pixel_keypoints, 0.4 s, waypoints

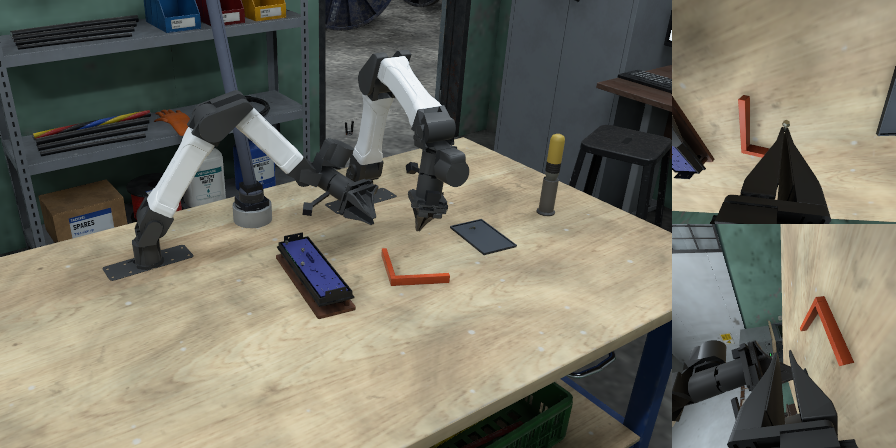R 77 -12 1581, 74 51 -45, -26 82 50, 14. L 192 5 1620, -11 93 36, 99 8 10, 2. Camera 853, 0 -88 -48

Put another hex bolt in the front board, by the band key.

R491452511531478509527498508 L563423477555497477549497474
